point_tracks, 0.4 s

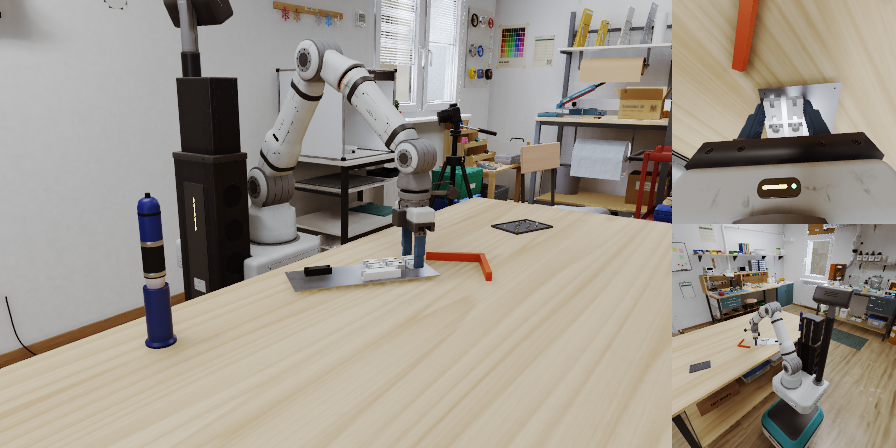R 169 75 1145, 1 97 25, 28 24 -93, 52. Base. Camera 1147, 0 -97 -25
0: (413.3, 204.0, 1.115)
1: (405.1, 252.4, 1.178)
2: (418.6, 262.2, 1.111)
base: (0.000, 0.000, 0.000)

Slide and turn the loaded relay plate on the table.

0: (393.7, 199.6, 1.152)
1: (384.3, 247.6, 1.208)
2: (400.4, 254.8, 1.156)
